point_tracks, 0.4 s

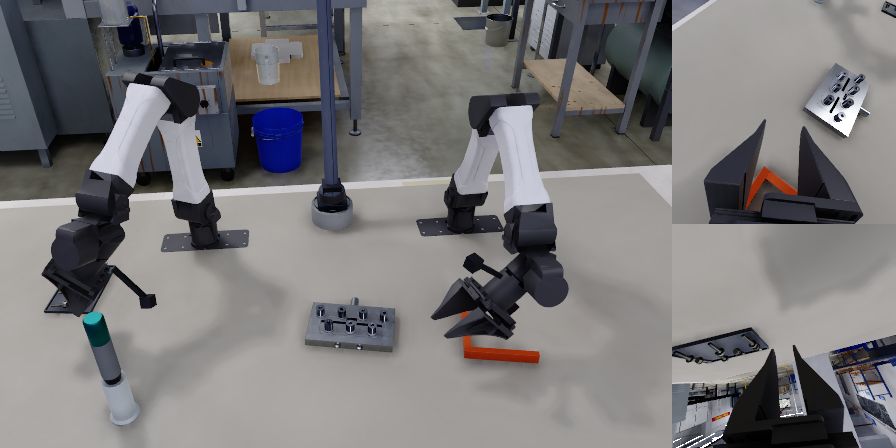R -483 159 1153, -64 64 42, -3 53 -85, 23. L 188 174 1060, -70 69 16, -34 -53 78, 45. Camera 847, -1 -81 -58
0: (111.1, 267.9, 1.102)
1: (85.0, 299.3, 1.171)
2: (76.1, 314.0, 1.134)
10: (494.0, 276.0, 1.040)
11: (433.9, 310.5, 1.085)
12: (451.9, 335.2, 1.034)

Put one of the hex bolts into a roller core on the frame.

0: (97.1, 262.2, 1.141)
1: (71.3, 284.9, 1.217)
2: (60.5, 299.6, 1.182)
10: (493.9, 275.9, 1.040)
11: (433.9, 310.5, 1.085)
12: (451.8, 335.2, 1.034)
